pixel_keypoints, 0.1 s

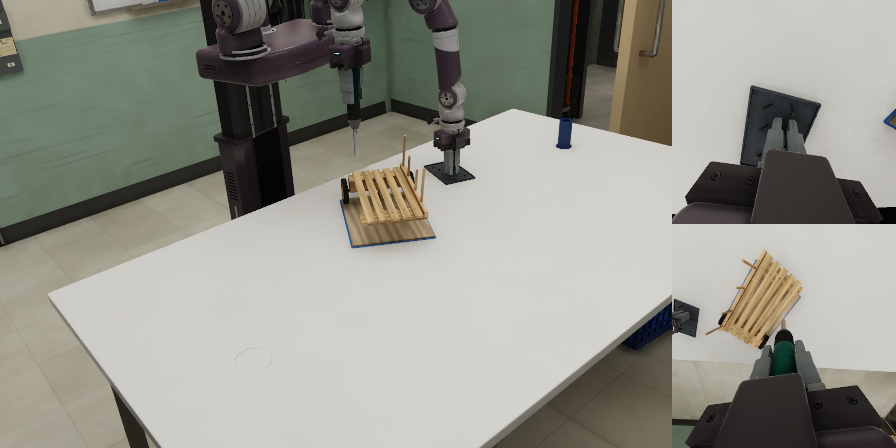R 39 -294 1473, 8 88 47, -59 42 -69, 31. L 341 -161 1888, 8 88 47, -92 25 -31, 8. Base. Camera 794, -8 -88 -47

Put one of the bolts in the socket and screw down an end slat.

R512228500521303497511310502 L614361501609421501619417502 B500500500
